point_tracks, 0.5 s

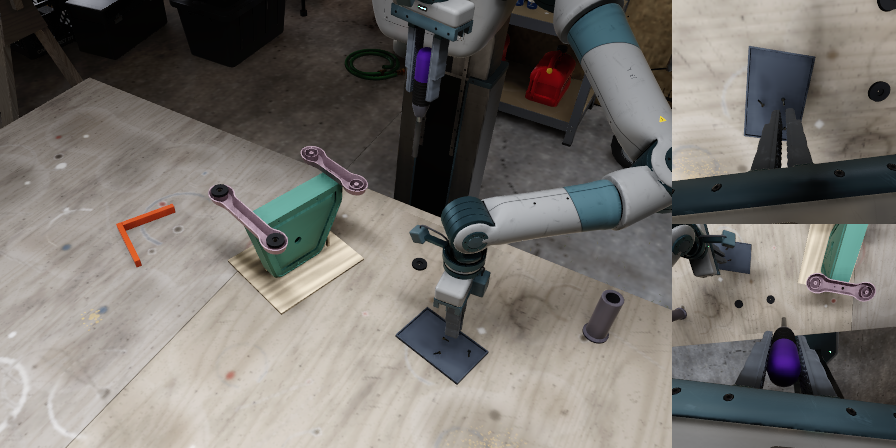R 150 -235 1061, 0 72 69, -70 -50 51, 33. L 217 190 1127, 5 73 69, 47 -62 63, 7. Base. Camera 976, 0 -72 -70
0: (429.3, 21.4, 0.977)
1: (433.6, 93.2, 1.047)
2: (409.9, 81.3, 1.074)
10: (458.9, 283.1, 1.045)
11: (455.5, 320.8, 1.136)
12: (450.3, 331.6, 1.119)
base: (0.000, 0.000, 0.000)

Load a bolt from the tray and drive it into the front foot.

0: (429.5, 20.7, 0.977)
1: (431.6, 91.5, 1.049)
2: (412.2, 81.9, 1.071)
10: (458.9, 285.1, 1.049)
11: (455.5, 322.4, 1.140)
12: (450.1, 333.6, 1.122)
